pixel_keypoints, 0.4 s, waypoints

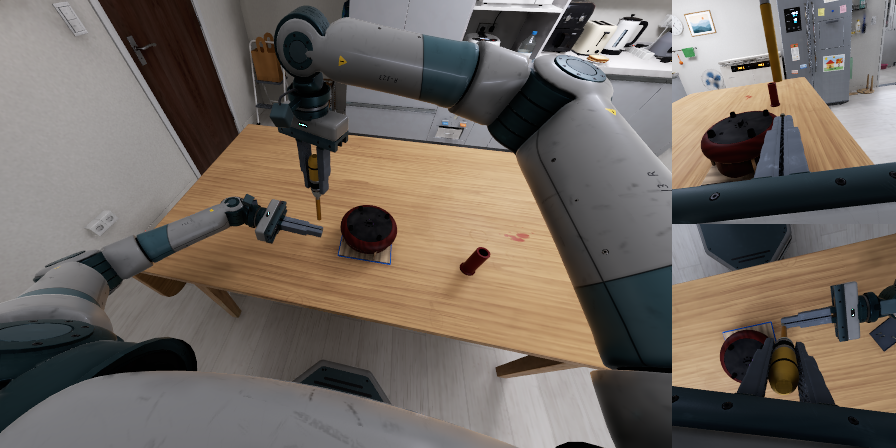R -45 -91 516, 0 63 78, -85 -41 33, 29. L -52 22 660, 97 23 -3, -20 76 -61, 2. Base. Camera 1438, 0 -63 -78

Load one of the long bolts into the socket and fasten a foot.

R479393565489461559475452551 L443496500481512504483507496 B500500500
